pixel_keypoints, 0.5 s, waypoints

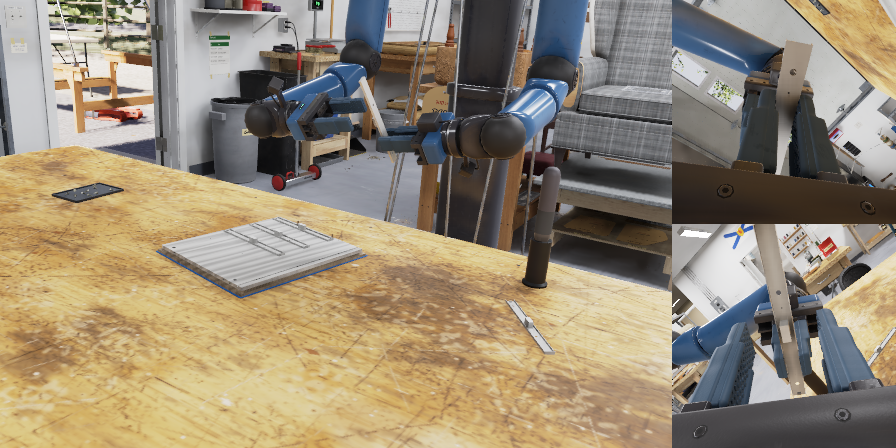R 31 -205 1198, 82 5 -57, -44 69 -57, 50. L 100 -159 1204, -82 -5 57, -44 69 -57, 15. Base. Camera 1244, 5 -95 -32

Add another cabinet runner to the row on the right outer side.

R472347501527332494517352507 L609371500550378504554368497 B500500500
